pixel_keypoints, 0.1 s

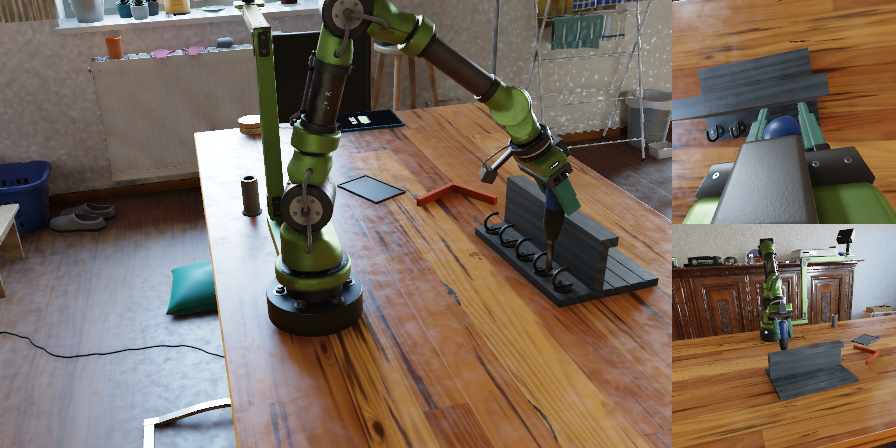R 399 -41 1240, 54 68 49, 30 39 -87, 40. Camera 1447, -4 -90 -44

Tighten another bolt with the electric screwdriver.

R696394503720465490726471518
